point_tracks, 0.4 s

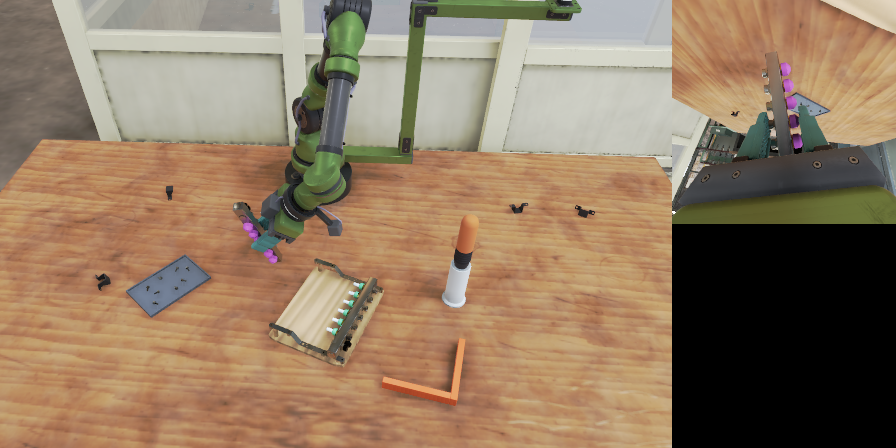R -147 22 1087, -59 43 68, -3 83 -55, 40. Camera 884, 0 -74 -68
0: (293.2, 206.5, 1.004)
1: (262.4, 221.4, 1.103)
2: (259.2, 247.2, 1.070)

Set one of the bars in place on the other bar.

0: (285.7, 220.7, 0.965)
1: (273.5, 239.0, 1.077)
2: (284.5, 259.6, 1.061)
